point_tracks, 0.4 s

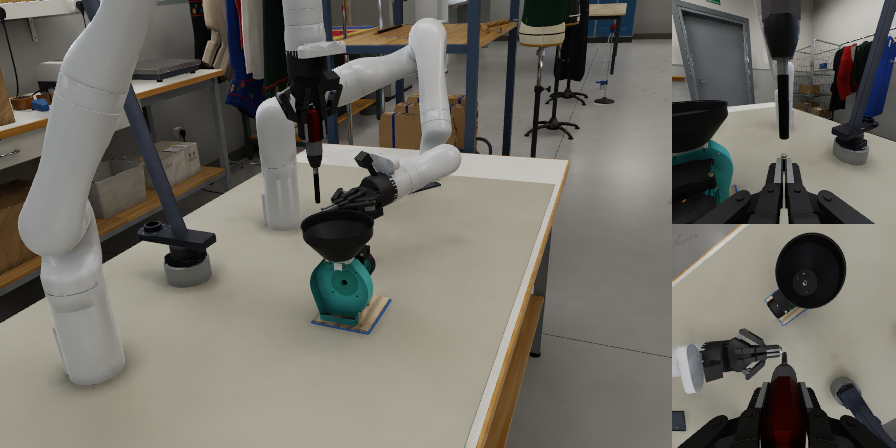R -45 -185 1114, 7 91 40, -86 25 -44, 30. L -9 -27 1203, -81 37 -45, -56 -29 77, 2. Camera 605, -6 -92 -39
0: (306.3, 62.6, 1.066)
1: (322.9, 124.2, 1.125)
2: (300.1, 128.9, 1.103)
10: (375.8, 190.1, 1.258)
11: (327.9, 208.7, 1.212)
12: (333.7, 211.5, 1.195)

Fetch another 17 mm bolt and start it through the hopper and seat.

0: (306.2, 62.1, 1.066)
1: (316.1, 125.2, 1.118)
2: (306.9, 127.1, 1.109)
10: (371.7, 191.6, 1.254)
11: (323.8, 210.6, 1.207)
12: (329.1, 213.3, 1.192)
